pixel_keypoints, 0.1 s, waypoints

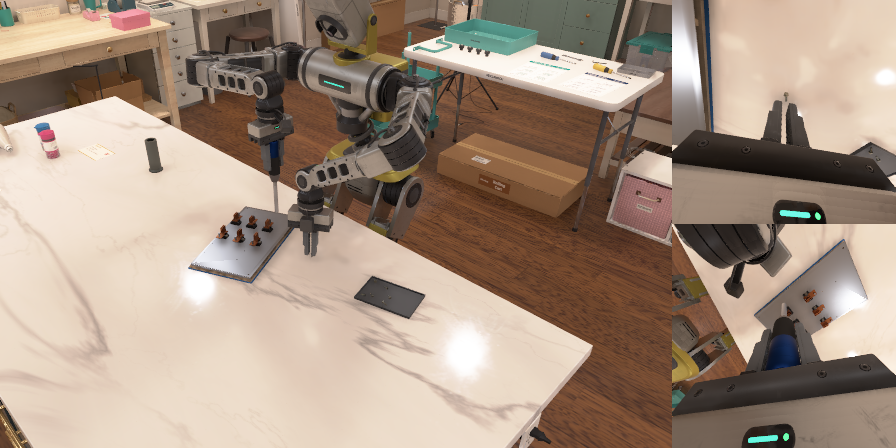R -162 -158 1499, 1 85 53, -71 38 -59, 31. L -68 70 1541, -2 89 46, 97 13 -20, 8. Base. Camera 1683, 0 -84 -54

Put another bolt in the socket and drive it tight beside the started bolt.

R434342500441405494434410506 L474479501481540503468538500 B500500500
